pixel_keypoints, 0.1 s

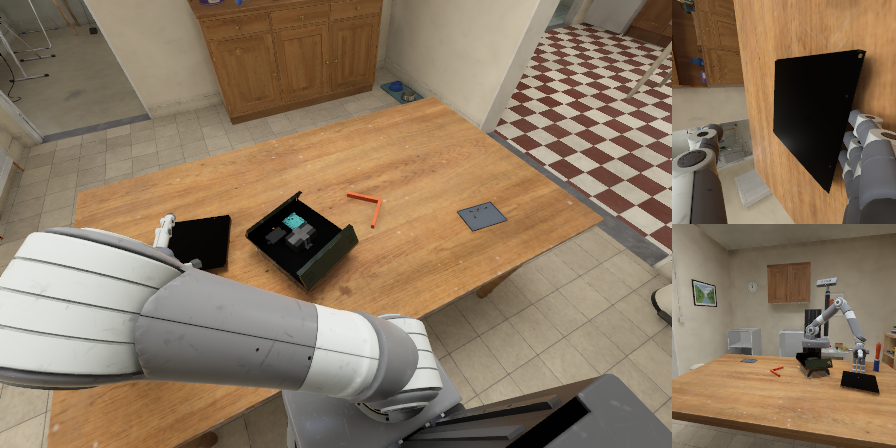R -446 73 790, -16 -30 94, 11 94 32, 152, tips 0 -92 176, 30 90 178, 0 90 178, -30 90 178. Base. Camera 776, 0 -62 -79

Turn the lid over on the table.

R324568495332494487352575498t500505500i500499500m500496500r500495501 B500500500
